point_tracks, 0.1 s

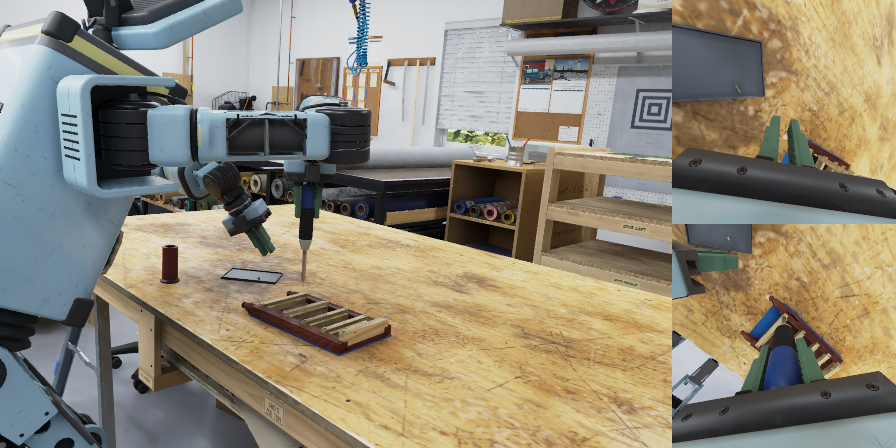R -66 -26 1294, -6 98 19, 97 2 23, 32. L -174 64 1430, 49 82 29, 84 -35 -42, 12. Base. Camera 447, 6 -98 -19
0: (309.0, 159.2, 1.271)
1: (294.8, 211.4, 1.288)
2: (317.3, 212.0, 1.300)
10: (240.6, 208.9, 1.395)
11: (271.0, 246.2, 1.423)
12: (261.1, 250.3, 1.437)
base: (0.000, 0.000, 0.000)

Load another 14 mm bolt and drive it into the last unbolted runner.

0: (310.3, 160.9, 1.264)
1: (303.0, 213.6, 1.285)
2: (311.7, 213.8, 1.289)
10: (247.1, 208.2, 1.407)
11: (270.0, 249.5, 1.437)
12: (258.5, 252.9, 1.443)
